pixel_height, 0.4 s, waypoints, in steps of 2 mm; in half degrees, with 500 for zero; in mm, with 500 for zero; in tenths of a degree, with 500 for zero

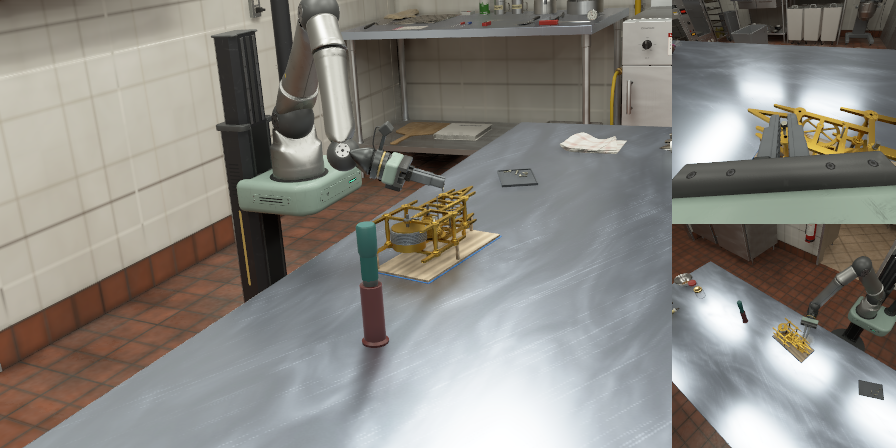R 181 541 1833, 93 32 -20, -20 -3 -98, 8. Base. Camera 1443, -3 32 95, 100 9 0

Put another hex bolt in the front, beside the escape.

R438182449497500500497
